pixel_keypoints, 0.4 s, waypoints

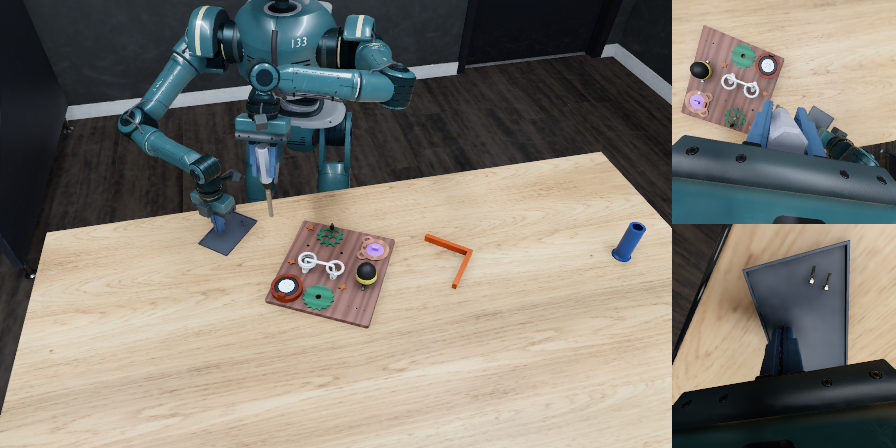R -326 8 1435, 1 70 71, 89 33 -33, 2. L -160 -118 1141, -5 90 44, -99 -10 11, 28. Base. Camera 1044, -1 -70 -72

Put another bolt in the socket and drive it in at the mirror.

R373446486382495486386497487 L427340499423418498432420501 B500500500
